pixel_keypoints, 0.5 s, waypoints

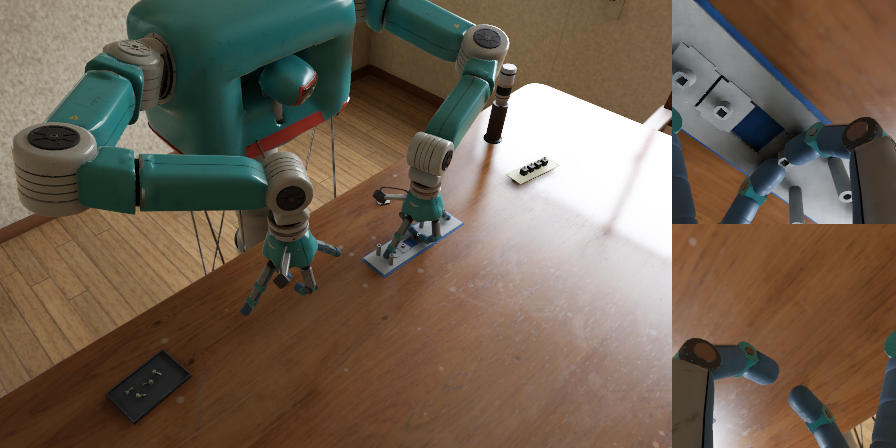R -71 101 924, 0 74 68, -66 -51 55, 14, tips 0 -14 111, 93 0 111, 0 14 111, -96 0 108. L 174 28 1175, 0 74 67, -65 -51 56, 6, tips 0 10 111, 92 0 112, 0 -9 110, -90 0 114. Base. Camera 816, 1 -74 -67

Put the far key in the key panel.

R452510500464599498449579501t500500499i503500497m500499500r500500501 L587453501575513502586524499t500502500i500500500m500498500r500500500 B500500500
